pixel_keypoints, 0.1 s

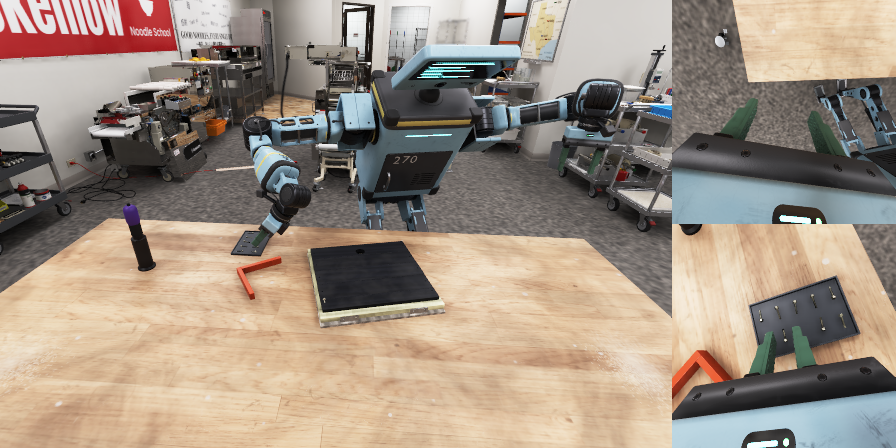R -249 50 1094, -63 63 45, 17 -46 87, 24. L 739 -172 1056, -1 88 47, -94 -16 29, 71. Base. Camera 594, 1 -88 -47

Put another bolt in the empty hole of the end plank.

R442487503419527506423520497 B500500500
